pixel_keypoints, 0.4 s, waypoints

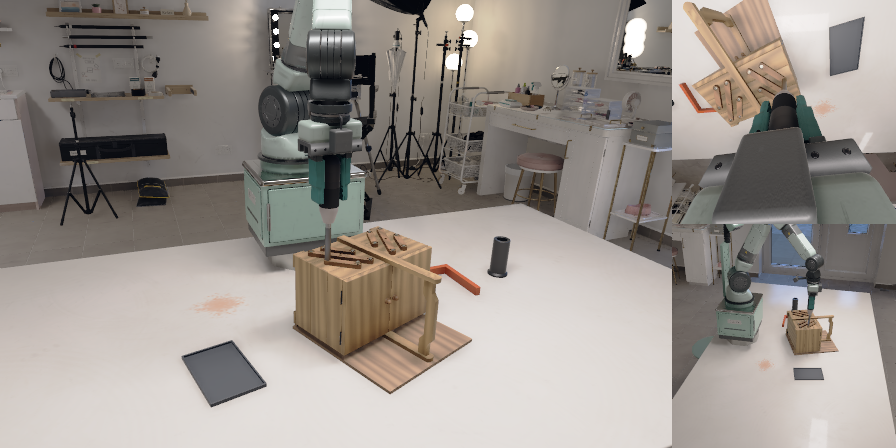R -11 -52 857, -2 93 35, -87 16 -46, 35. Camera 549, 2 -94 -35

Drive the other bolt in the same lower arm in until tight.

R493351501497456491487458510
